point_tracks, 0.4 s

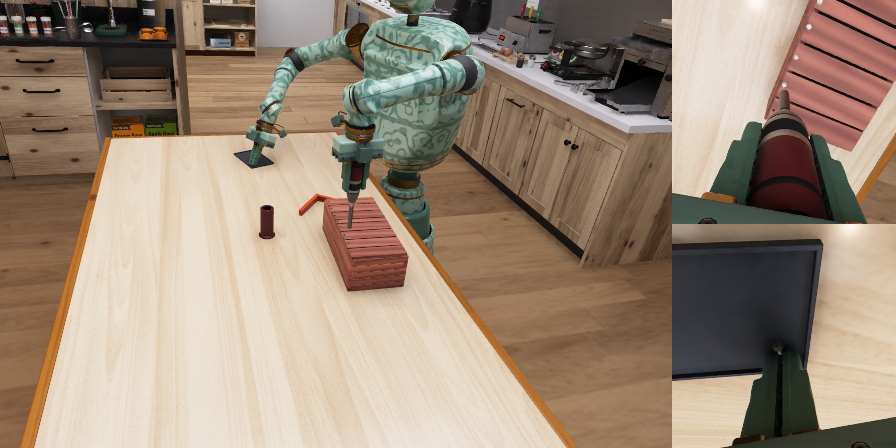R -309 -232 1918, -35 92 18, 74 39 -54, 2. L 43 -94 1230, -8 86 51, 92 -14 37, 33. Base. Camera 1575, 7 -86 -51
0: (262.4, 130.2, 1.896)
1: (250.2, 159.9, 1.923)
2: (254.0, 161.8, 1.912)
10: (358.1, 136.5, 1.168)
11: (363.1, 182.6, 1.239)
12: (342.9, 185.0, 1.220)
base: (0.000, 0.000, 0.000)

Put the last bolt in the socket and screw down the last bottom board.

0: (263.1, 130.0, 1.896)
1: (250.1, 159.2, 1.928)
2: (253.9, 161.4, 1.913)
10: (358.1, 136.0, 1.168)
11: (356.9, 182.9, 1.233)
12: (349.3, 183.8, 1.225)
